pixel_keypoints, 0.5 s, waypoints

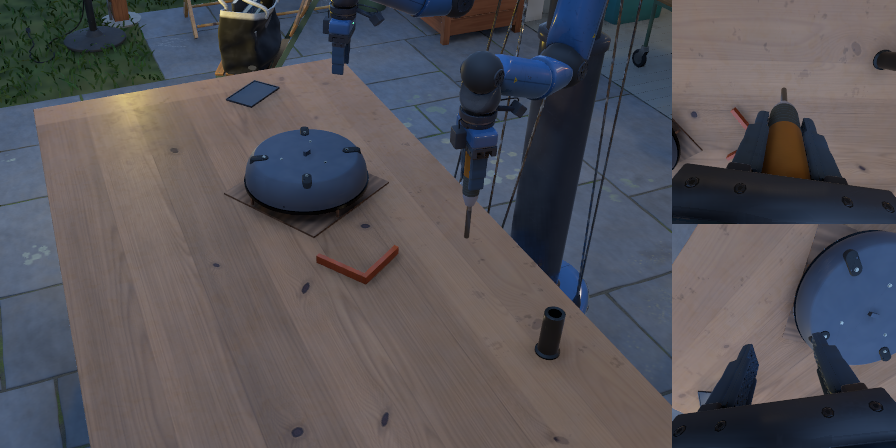R 12 -399 1962, -4 82 57, -20 56 -81, 60. L 265 -90 1534, 2 81 59, 21 58 -79, 34. Base. Camera 1855, -1 -81 -59

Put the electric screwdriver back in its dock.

R506191500 L713414410713508418695491410 B500500500
